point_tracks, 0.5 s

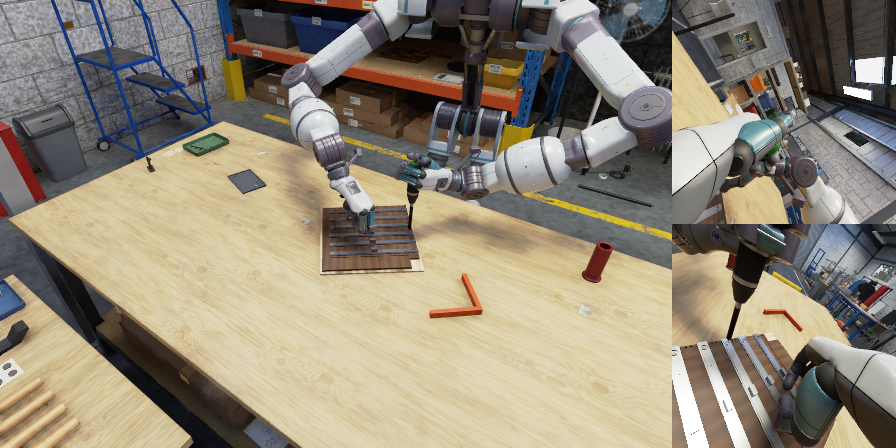R 69 17 1280, 2 80 59, 54 49 -68, 1, tips 24 43 133, 27 73 135, 9 54 93. L 169 -180 1230, -86 -44 24, 45 -48 75, 0, tips 86 -117 98, 31 -58 102, 7 -52 93. Base. Camera 844, -3 -80 -60
0: (358.3, 195.0, 1.209)
1: (356.1, 227.1, 1.287)
2: (360.1, 230.6, 1.273)
3: (0.024, 0.043, 0.133)
4: (0.027, 0.073, 0.135)
5: (0.009, 0.054, 0.093)
10: (432.4, 177.5, 1.201)
11: (395.1, 158.9, 1.238)
12: (392.6, 161.5, 1.223)
13: (0.086, -0.117, 0.098)
14: (0.031, -0.058, 0.102)
15: (0.007, -0.052, 0.093)
base: (0.000, 0.000, 0.000)

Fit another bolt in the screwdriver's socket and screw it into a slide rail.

0: (358.4, 194.9, 1.209)
1: (356.1, 227.0, 1.287)
2: (360.1, 230.5, 1.273)
3: (0.024, 0.042, 0.133)
4: (0.027, 0.073, 0.136)
10: (432.0, 179.9, 1.200)
11: (394.7, 161.1, 1.237)
12: (392.2, 163.8, 1.222)
13: (0.083, -0.118, 0.098)
14: (0.031, -0.057, 0.098)
15: (0.007, -0.053, 0.089)
